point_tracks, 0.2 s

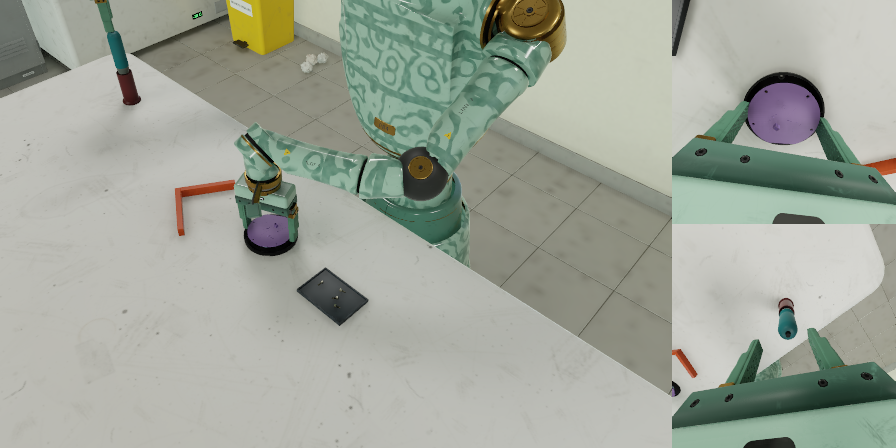R -548 -490 1393, 0 71 71, -31 -67 67, 64. L -135 9 1186, 1 69 72, -94 -25 25, 93. Camera 1630, 0 -71 -71
0: (92.5, -32.0, 1.308)
1: (107.9, 26.7, 1.365)
2: (106.3, 11.4, 1.421)
10: (263.5, 183.7, 1.100)
11: (244.2, 220.3, 1.200)
12: (294.4, 234.3, 1.172)

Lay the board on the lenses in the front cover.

0: (92.4, -32.0, 1.308)
1: (107.9, 26.7, 1.365)
2: (106.2, 11.5, 1.421)
10: (263.4, 183.9, 1.100)
11: (241.7, 220.0, 1.202)
12: (297.0, 235.0, 1.171)
